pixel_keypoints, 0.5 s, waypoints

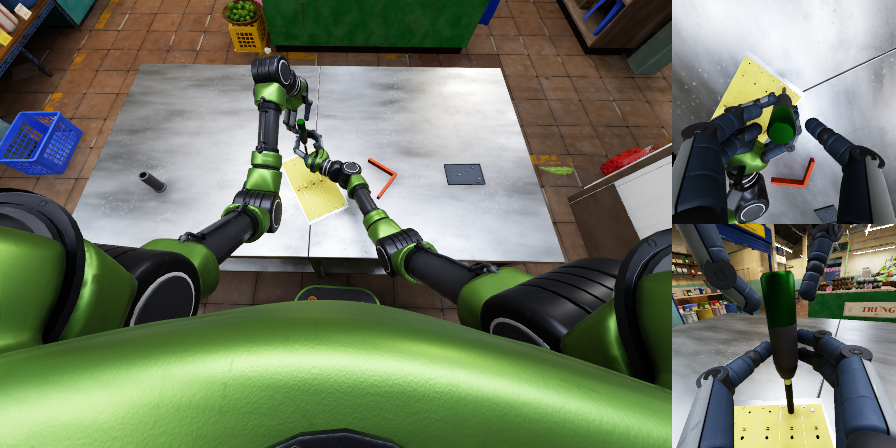R -118 -320 867, -46 -83 31, 89 -43 15, 23, tips 0 -20 145, 12 21 146, -12 20 147. L -121 -349 813, 0 35 93, 54 -79 30, 47, tips 0 32 145, 12 -32 146, -12 -32 146. Base. Camera 1577, 0 -36 -93

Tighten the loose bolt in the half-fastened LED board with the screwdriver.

R469416499453382507458375491t500520492i500482494m500481493 L452255349467293375453321382t500502500i500499500m500499500 B500500500
